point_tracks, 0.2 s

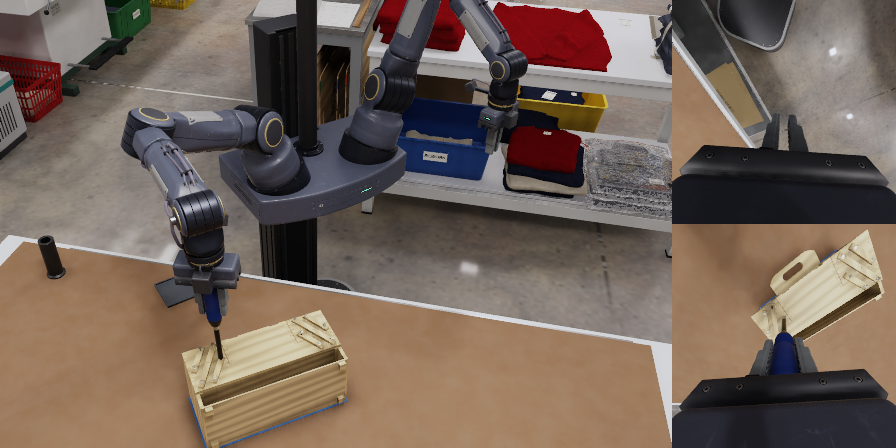R -231 156 1229, -1 78 62, 100 7 -7, 30. L 402 -197 1681, -3 79 61, 67 -44 60, 11. Base. Camera 1186, 2 -79 -62
0: (204.9, 258.3, 1.154)
1: (199.4, 305.1, 1.230)
2: (225.3, 307.1, 1.227)
10: (499.4, 104.8, 1.607)
11: (494.1, 144.5, 1.690)
12: (487.6, 148.9, 1.672)
base: (0.000, 0.000, 0.000)

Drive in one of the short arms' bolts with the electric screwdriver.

0: (206.4, 259.0, 1.154)
1: (208.1, 306.3, 1.229)
2: (218.7, 307.2, 1.228)
10: (499.4, 104.8, 1.607)
11: (494.0, 144.5, 1.690)
12: (487.6, 149.0, 1.671)
